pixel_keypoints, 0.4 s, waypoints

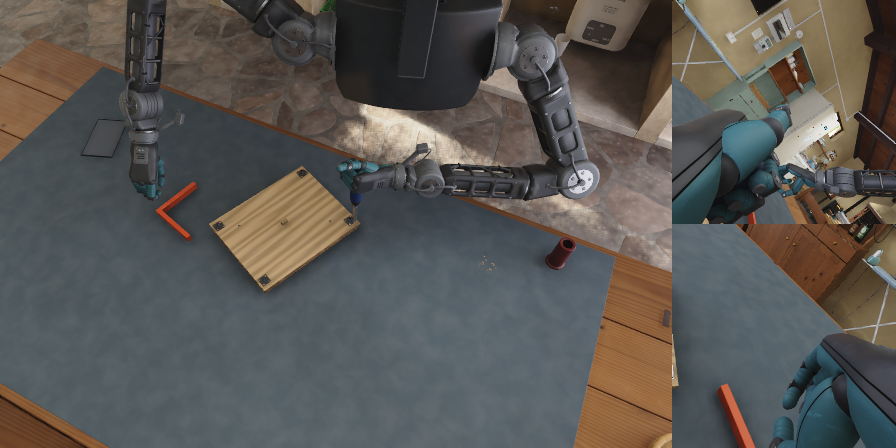R -442 -83 1298, 1 54 84, -10 84 -54, 3, tips 17 34 106, 18 60 108, 6 43 74, -10 40 66. L 1 -156 1206, -81 -54 24, 58 -63 51, 0, tips 55 -100 78, 22 -33 64, 5 -30 61, -11 -28 61. Base. Camera 1172, 0 -54 -84

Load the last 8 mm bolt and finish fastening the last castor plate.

R309403500326446498323453501t500500500i500500500m500500500r500500500 L541439500502396501497403501t500500500i500498499m500496496r500498497
